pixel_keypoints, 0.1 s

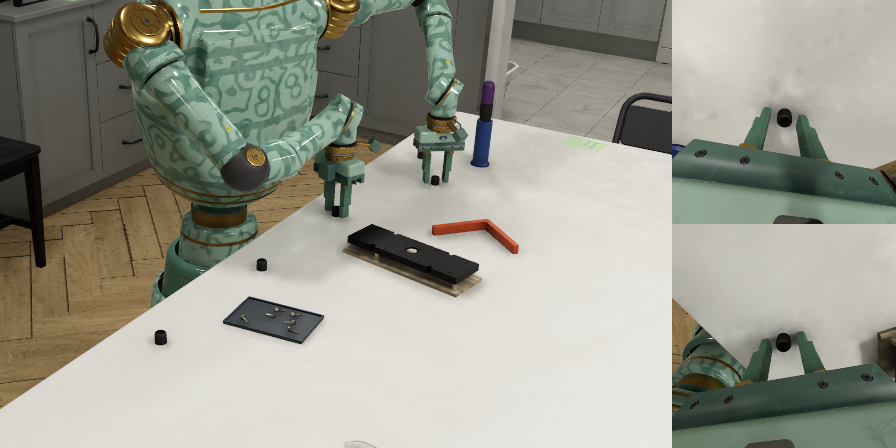R 1 -34 2053, -5 90 42, 67 35 -66, 36. L 235 -111 2242, -5 91 42, -98 5 -21, 37. Base. Camera 851, 5 -91 -42

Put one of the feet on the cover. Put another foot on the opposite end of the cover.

R503398500491469500508482500 L603358500586430500609429500
